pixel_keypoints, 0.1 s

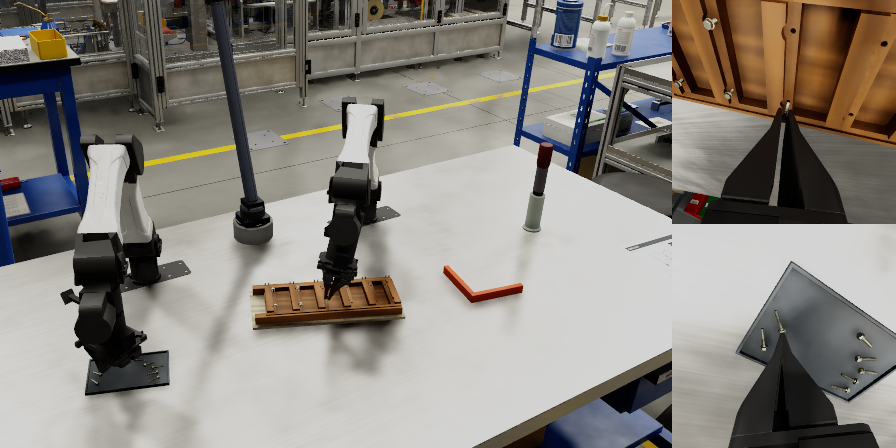R -432 263 1272, -2 88 47, 55 -38 75, 0. L -17 147 1455, -23 95 21, 97 21 9, 6. Camera 873, 2 -88 -48

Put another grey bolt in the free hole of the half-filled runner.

R257634502260719500272707503 L504523501496604500487601501
